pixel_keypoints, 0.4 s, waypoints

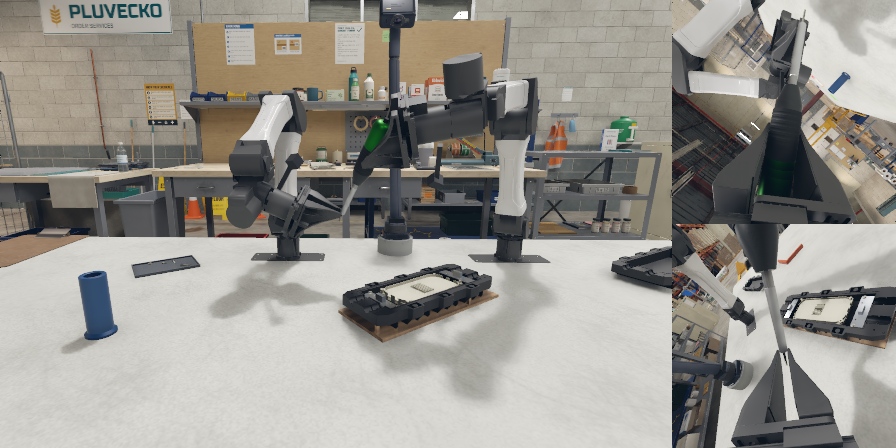R 1 -26 763, 91 40 5, -23 62 -75, 10. L 59 -119 664, -96 12 25, -10 68 -72, 35. Camera 312, 0 -98 -22

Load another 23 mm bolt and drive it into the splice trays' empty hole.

R445446504498476502496486507 L598385501532412507532392496
